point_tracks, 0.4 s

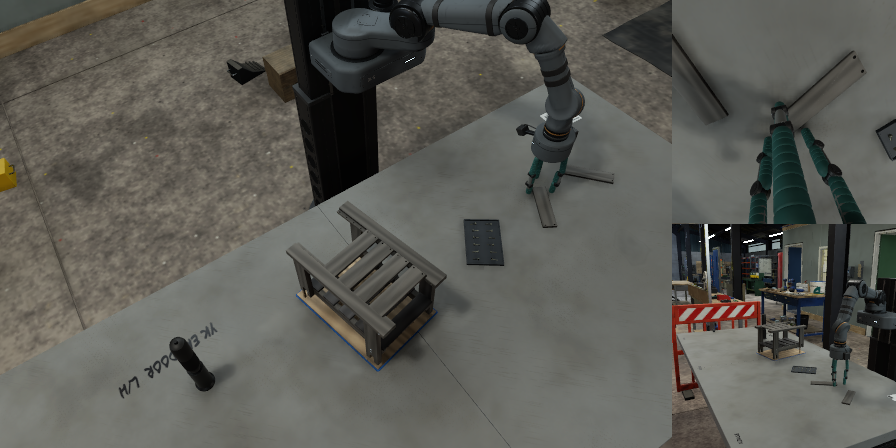R 582 -115 1558, 9 60 80, -1 80 -60, 58. Base. Camera 1242, -8 -60 -80
0: (547.8, 153.6, 1.463)
1: (535.6, 172.7, 1.582)
2: (541.4, 193.4, 1.535)
base: (0.000, 0.000, 0.000)

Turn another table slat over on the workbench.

0: (547.4, 155.1, 1.466)
1: (535.9, 176.2, 1.580)
2: (540.5, 192.7, 1.543)
